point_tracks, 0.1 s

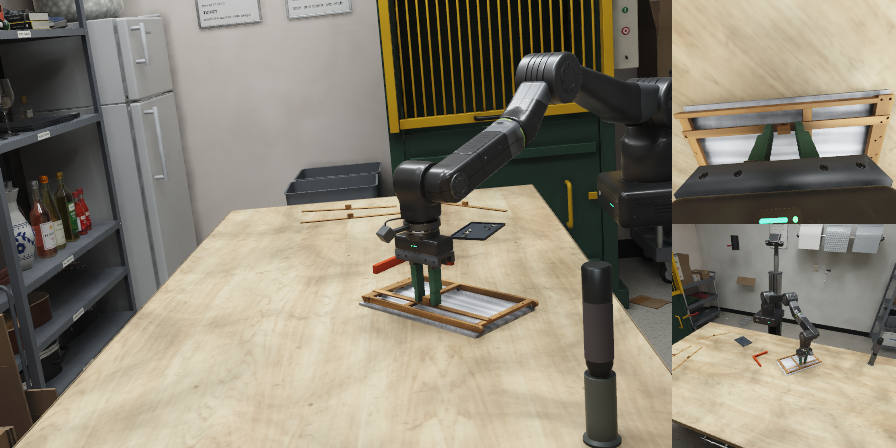R 174 138 1546, 10 97 23, -64 -12 76, 30. Base. Camera 1312, -11 -97 -24
0: (421.8, 235.0, 1.518)
1: (436.5, 298.3, 1.527)
2: (417.2, 293.5, 1.566)
base: (0.000, 0.000, 0.000)

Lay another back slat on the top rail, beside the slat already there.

0: (421.6, 232.6, 1.517)
1: (436.4, 295.9, 1.526)
2: (417.0, 291.1, 1.564)
